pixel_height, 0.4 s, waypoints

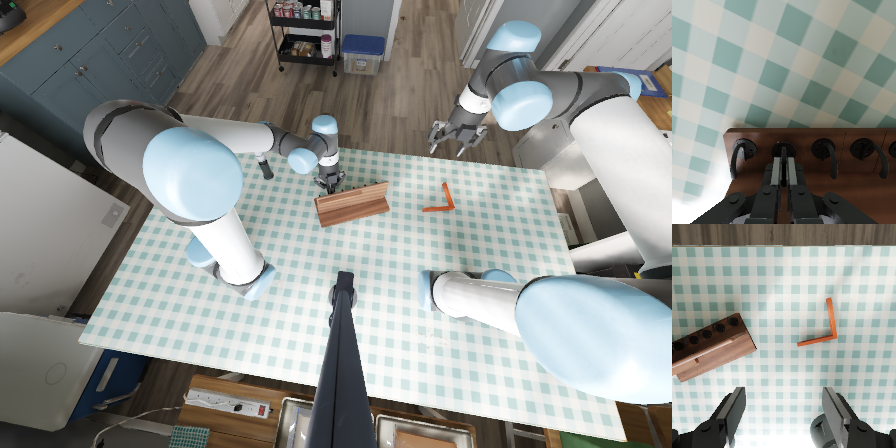R 330 512 488, -1 100 1, 99 1 -15, 71. L -21 768 517, 5 98 -17, 97 0 26, 5. Camera 842, 0 91 42, 100 0 0

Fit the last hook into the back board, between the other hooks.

R445147331 L330189070500500500495
